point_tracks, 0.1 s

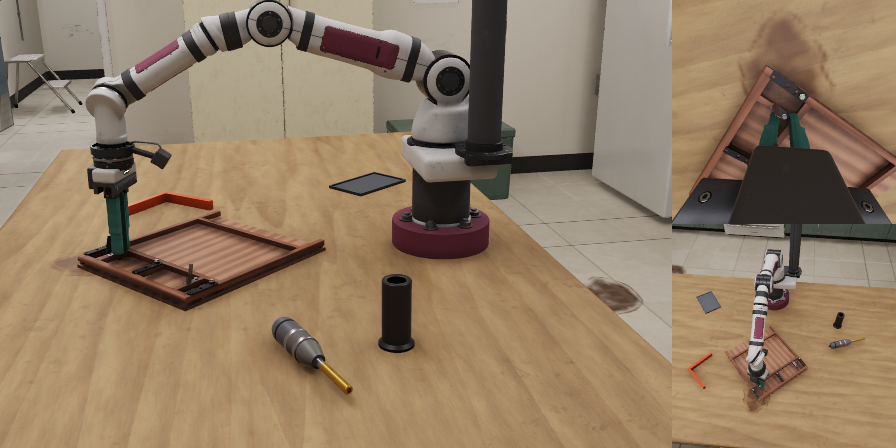R -362 35 1335, -1 95 31, 19 -31 93, 13. Camera 1254, -2 -95 -33
0: (114.0, 174.4, 1.297)
1: (115.3, 246.8, 1.320)
2: (124.0, 240.3, 1.351)

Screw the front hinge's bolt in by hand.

0: (113.8, 173.3, 1.297)
1: (115.2, 245.7, 1.319)
2: (123.8, 239.2, 1.350)
